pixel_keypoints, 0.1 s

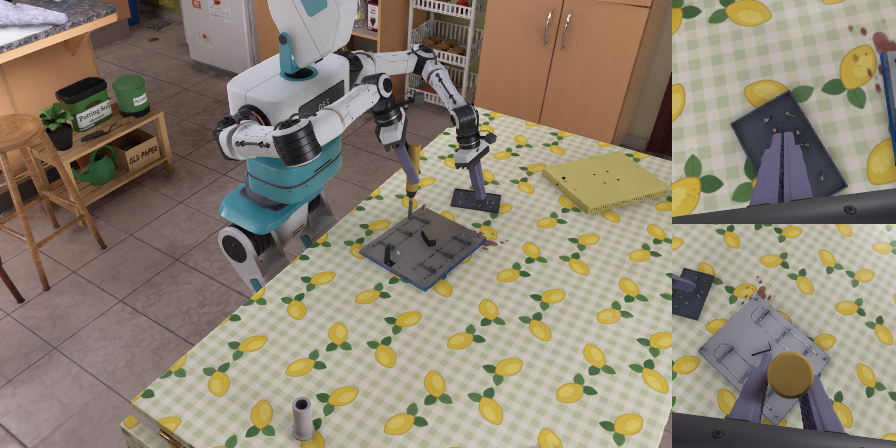R 202 -126 1616, 41 76 50, -17 60 -78, 31. L 449 -91 1952, 29 87 40, -62 49 -61, 2. Base. Camera 1153, -2 -79 -61

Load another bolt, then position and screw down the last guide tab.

R562365505580419498578426513 L635397494641451495643449492 B500500500
